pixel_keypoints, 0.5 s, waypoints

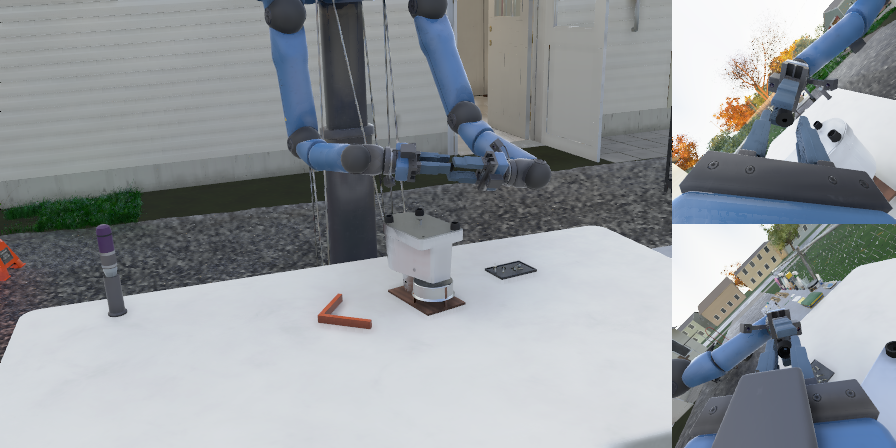R 272 -149 1713, 100 6 -1, -5 73 -68, 21. L 298 -137 1717, -97 -4 -22, -20 66 73, 37. Base. Camera 1480, -6 -95 -31

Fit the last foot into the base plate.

R553401491600410487600419496 L673423502625445513634404496 B500500500
